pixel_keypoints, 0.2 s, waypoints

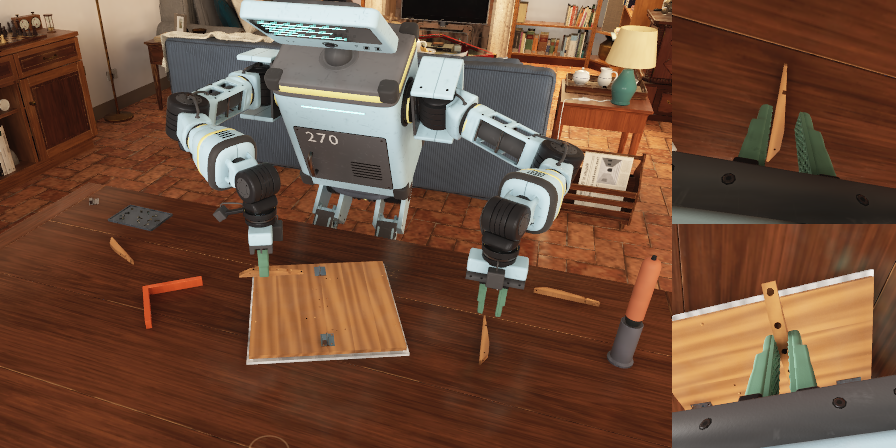R -157 98 1245, 0 87 49, -9 -49 87, 10. L 313 170 1156, -1 87 49, 95 16 -27, 24. Base. Camera 784, 1 -87 -50

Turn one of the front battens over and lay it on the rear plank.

R424494500428569504428562497 L660558494661634495642629493
